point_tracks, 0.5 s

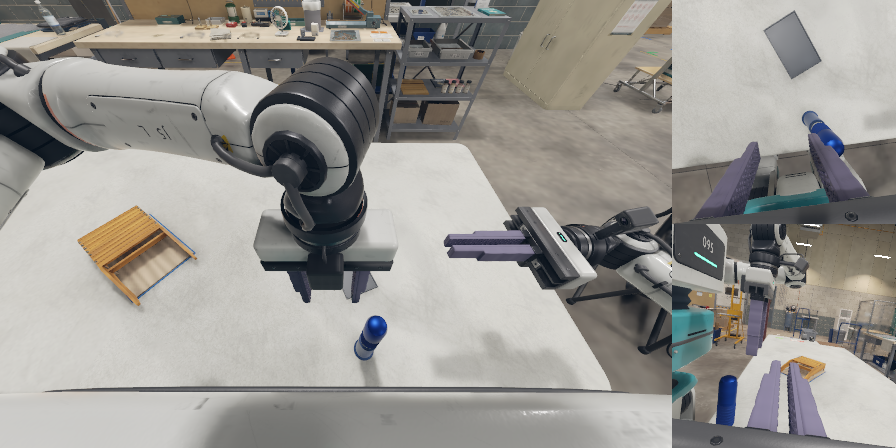R 193 35 361, -100 0 0, 0 -79 62, 10. L -8 103 338, 1 61 79, 100 0 -1, 62. Base. Head 0 52. Camera 610, 0 -62 -79
0: (529.3, 244.7, 0.361)
1: (457.9, 253.0, 0.351)
2: (451.7, 237.3, 0.370)
10: (327.0, 250.3, 0.243)
11: (357.1, 291.5, 0.337)
12: (303.0, 291.4, 0.338)
base: (0.000, 0.000, 0.000)
head: (0.002, 0.907)

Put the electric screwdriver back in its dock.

0: (529.4, 244.8, 0.361)
1: (458.0, 253.1, 0.351)
2: (451.8, 237.4, 0.370)
10: (293.5, 233.6, 0.249)
11: (331.8, 278.8, 0.343)
12: (278.6, 278.6, 0.344)
head: (0.003, 0.909)
